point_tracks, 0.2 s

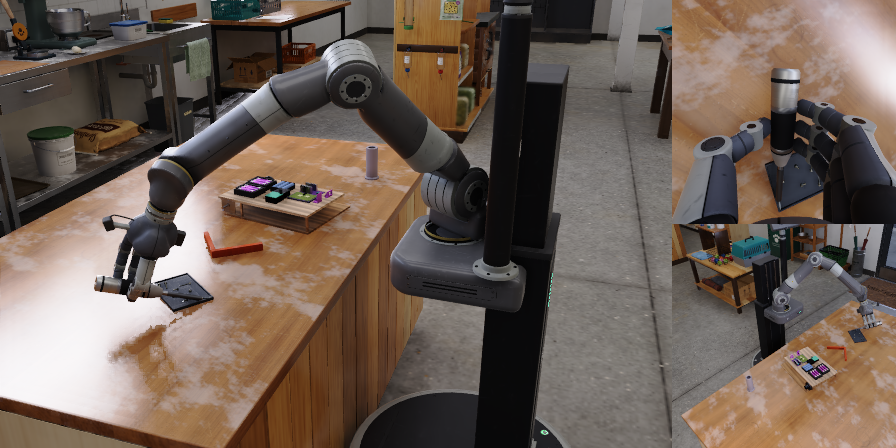R -431 128 1446, -42 81 41, -27 -54 80, 27, tips 0 -28 176, 30 24 178, 0 23 178, -30 23 178. Base. Camera 751, -2 -92 -39
0: (149.7, 237.6, 1.397)
1: (132.9, 289.9, 1.427)
2: (132.2, 276.3, 1.465)
3: (0.000, -0.028, 0.176)
4: (0.030, 0.024, 0.178)
5: (0.000, 0.023, 0.178)
6: (-0.030, 0.023, 0.178)
base: (0.000, 0.000, 0.000)

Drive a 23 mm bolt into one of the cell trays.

0: (149.8, 233.2, 1.410)
1: (133.8, 286.1, 1.434)
2: (132.8, 278.4, 1.461)
3: (0.000, -0.001, 0.165)
4: (0.030, 0.012, 0.174)
5: (0.000, 0.009, 0.173)
6: (-0.030, 0.009, 0.173)
